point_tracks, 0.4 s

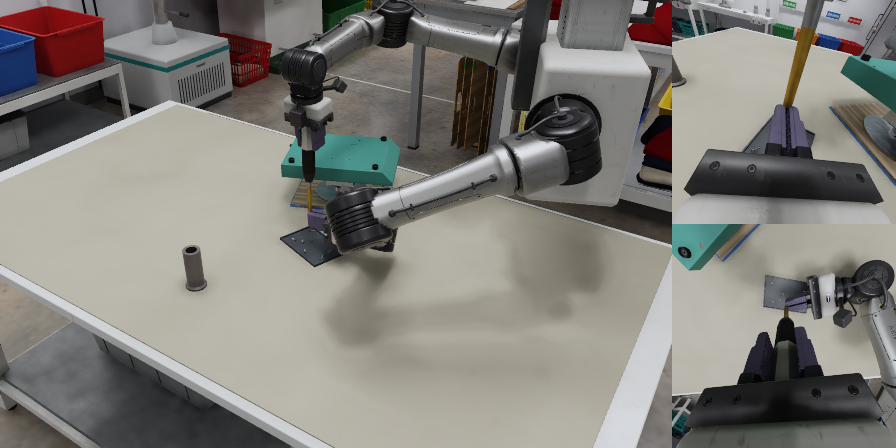R -55 -186 1456, 6 79 61, 83 29 -47, 28. L -51 -12 1547, -88 -19 44, 48 -47 74, 2. Base. Camera 899, -1 -85 -53
0: (305.4, 90.2, 1.384)
1: (301.4, 137.1, 1.468)
2: (319.1, 142.1, 1.445)
10: (358.8, 228.0, 1.494)
11: (315.8, 215.8, 1.555)
12: (311.0, 220.2, 1.539)
base: (0.000, 0.000, 0.000)

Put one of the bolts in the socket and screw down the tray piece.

0: (304.2, 91.0, 1.383)
1: (305.5, 139.0, 1.461)
2: (312.9, 141.2, 1.452)
10: (358.0, 227.2, 1.494)
11: (315.3, 214.5, 1.556)
12: (309.9, 219.5, 1.537)
